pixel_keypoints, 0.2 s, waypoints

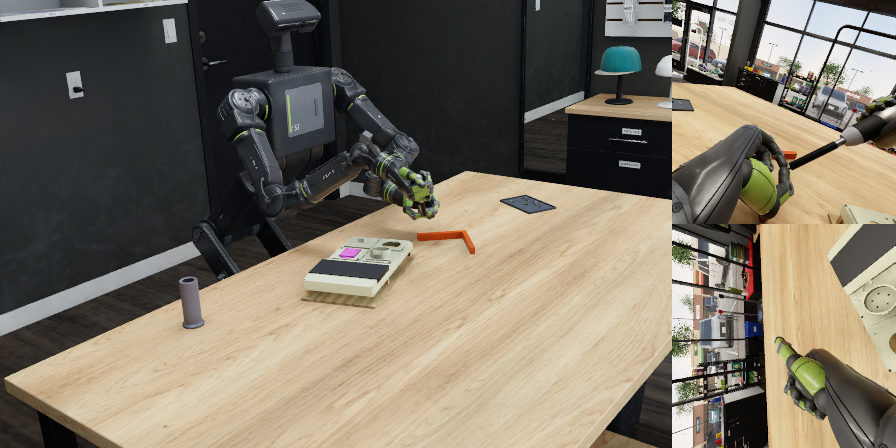R 255 -112 1872, 96 -11 -26, -3 87 -49, 0, tips 66 95 80, 22 34 71, 5 29 65, -11 29 65, -28 40 72. L 239 -17 2055, 16 71 -69, -96 29 8, 0, tips 18 -39 106, 19 -52 108, 7 -44 68, -10 -42 60, -22 -40 54. Base. Camera 731, -6 -94 -32

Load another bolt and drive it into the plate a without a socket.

R556438500604424500604434500t498500500i500503495m500504493r500502496l500500499 L578444501t501497498i500502499m500500500r500500500l500500500
